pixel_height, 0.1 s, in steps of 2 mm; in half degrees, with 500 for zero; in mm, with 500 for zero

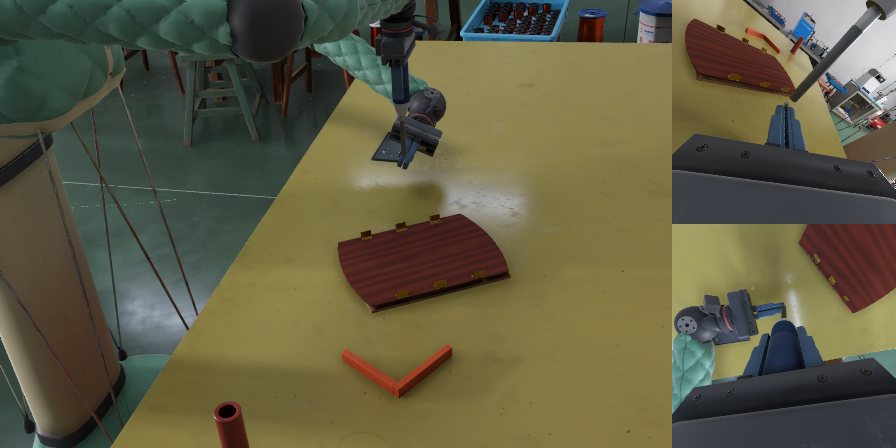R 78 630 1491, 0 100 0, -28 0 -96, 36. L 79 808 1502, -35 21 -91, -89 -38 26, 2. Camera 1655, -5 54 84, 100 9 0

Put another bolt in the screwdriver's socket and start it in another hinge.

R400088513500500500464 L403161424500500500499
